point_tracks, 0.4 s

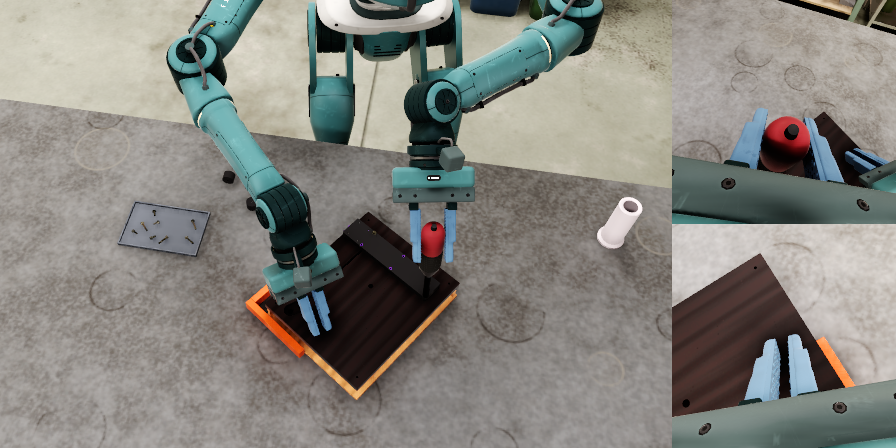R -26 160 1090, 26 88 40, -89 38 -25, 11. L 136 41 960, 2 100 9, -100 1 7, 33. Base. Camera 1830, 0 -54 -84
0: (297.5, 258.8, 1.042)
1: (327.0, 319.2, 1.094)
2: (309.9, 327.1, 1.087)
10: (431.4, 166.7, 0.949)
11: (412.8, 252.5, 0.962)
12: (450.9, 252.2, 0.958)
base: (0.000, 0.000, 0.000)

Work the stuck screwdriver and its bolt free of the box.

0: (298.2, 264.3, 1.053)
1: (327.1, 323.1, 1.108)
2: (309.9, 331.1, 1.100)
10: (431.2, 169.1, 0.949)
11: (420.7, 254.7, 0.961)
12: (442.3, 254.5, 0.959)
